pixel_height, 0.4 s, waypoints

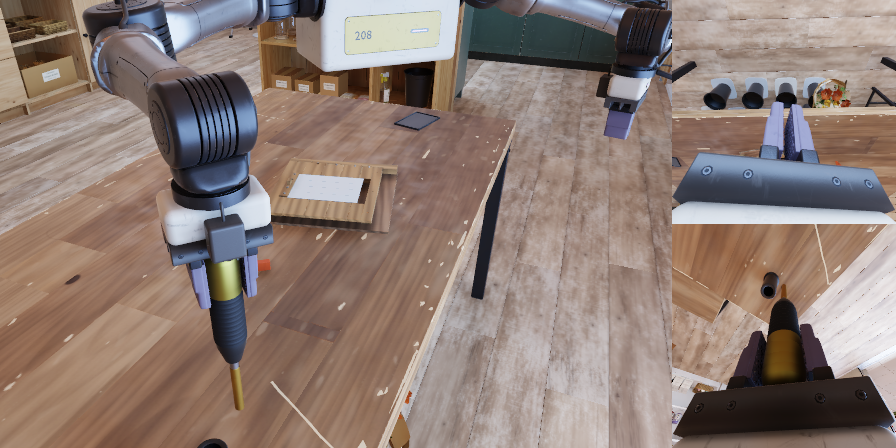R -114 331 440, 0 100 1, 91 0 41, 36. L 517 360 944, 0 100 -1, -58 -1 -82, 7. Base. Camera 650, 0 51 86, 100 0 0

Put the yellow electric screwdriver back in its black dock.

R224281320500500500465 L617129290500500500502 B528473532
